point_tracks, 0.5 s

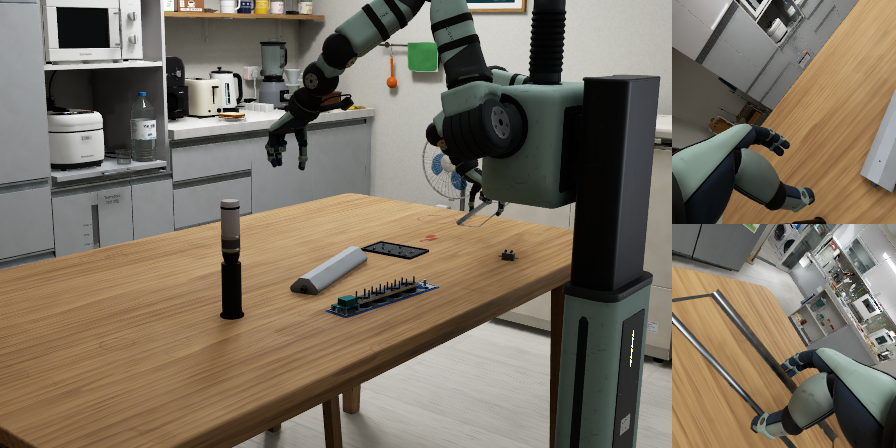R 406 -38 2333, -1 98 22, 89 11 -44, 61, tips 13 2 104, 20 75 105, 5 76 105, -8 35 49. L -97 -126 1771, -1 98 22, 77 15 -63, 55, tips 13 -6 104, 20 -73 105, 6 -73 105, -9 -34 55. Base. Camera 1326, 1 -97 -23
0: (486.7, 165.4, 2.307)
1: (469.9, 207.5, 2.351)
2: (499.0, 210.7, 2.315)
3: (0.013, 0.002, 0.104)
4: (0.020, 0.075, 0.105)
5: (0.005, 0.076, 0.105)
6: (-0.008, 0.035, 0.049)
10: (287.7, 103.3, 1.744)
11: (301.6, 163.7, 1.747)
12: (274.9, 160.0, 1.794)
13: (0.013, -0.006, 0.104)
14: (0.020, -0.073, 0.105)
15: (0.006, -0.073, 0.105)
16: (-0.009, -0.034, 0.055)
base: (0.000, 0.000, 0.000)

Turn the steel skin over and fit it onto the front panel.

0: (486.6, 164.5, 2.302)
1: (472.4, 207.0, 2.344)
2: (496.4, 209.6, 2.315)
3: (0.012, 0.009, 0.104)
4: (0.020, 0.072, 0.105)
5: (0.005, 0.073, 0.105)
10: (287.2, 103.4, 1.739)
11: (301.2, 164.1, 1.742)
12: (274.5, 160.2, 1.789)
13: (0.013, -0.005, 0.104)
14: (0.020, -0.074, 0.105)
base: (-0.050, 0.083, 0.000)
